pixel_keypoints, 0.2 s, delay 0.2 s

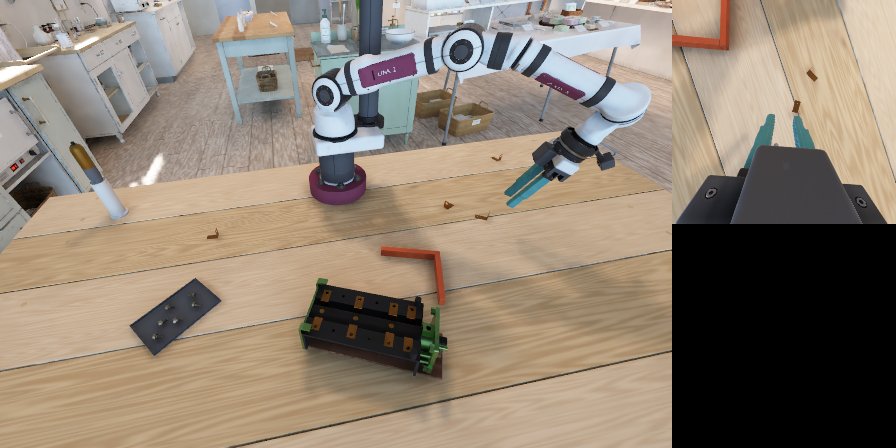R 403 -62 699, -33 56 76, 23 -73 65, 26. Camera 539, -4 -75 -66

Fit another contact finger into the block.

R711413579666472568666456567
